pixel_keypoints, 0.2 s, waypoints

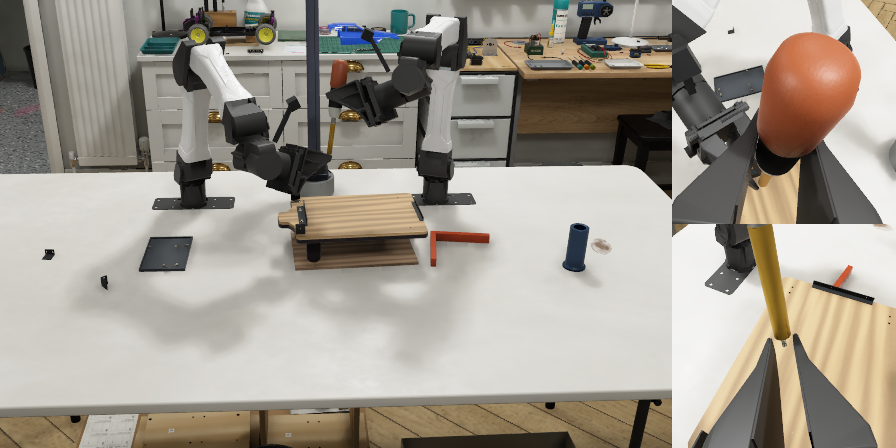R -24 -143 1701, 82 19 54, 52 16 -84, 14. L -6 -273 1684, -90 31 30, 27 -14 95, 30. Camera 835, 0 -90 -44

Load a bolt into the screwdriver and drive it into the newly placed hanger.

R437377497481397499490399495 L549275500499306497494305503
